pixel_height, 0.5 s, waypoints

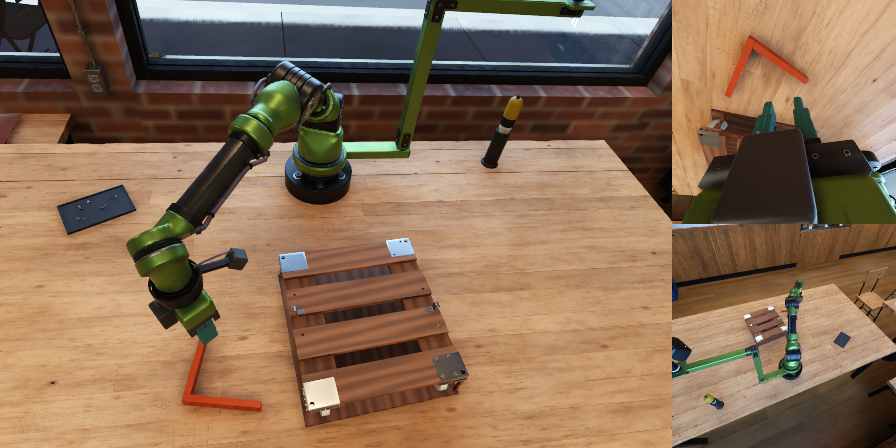R -162 657 351, 9 99 7, -67 1 74, 28. Camera 778, 6 74 67, 100 -8 0

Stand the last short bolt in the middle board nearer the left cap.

R160309117499565503500
